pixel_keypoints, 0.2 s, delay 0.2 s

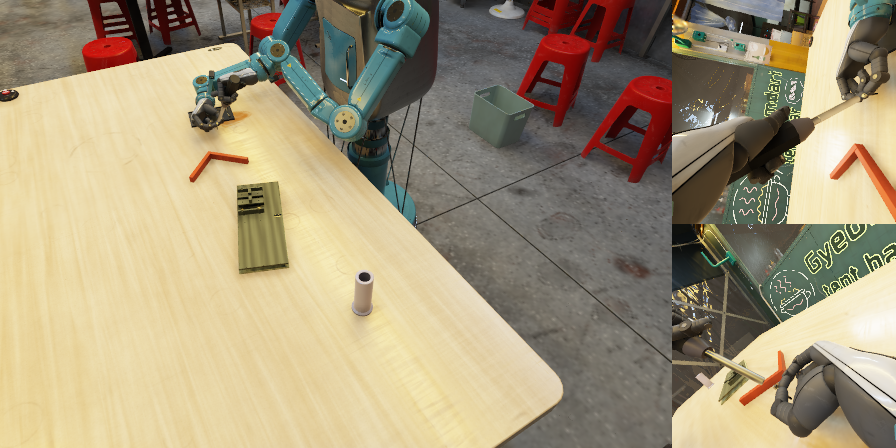R -381 -312 1426, 75 59 -30, -65 57 -51, 0, tips 18 39 106, 20 51 108, 7 45 63. L -319 -322 1264, -30 95 10, 94 28 19, 0, tips 67 -96 78, 21 -32 74, 5 -29 65. Base. Camera 833, 1 -71 -71

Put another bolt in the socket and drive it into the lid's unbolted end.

R359322491t501503499i500496497m500500501 L400269499392332500385328500t498500502i500499492m501494493 B500500500
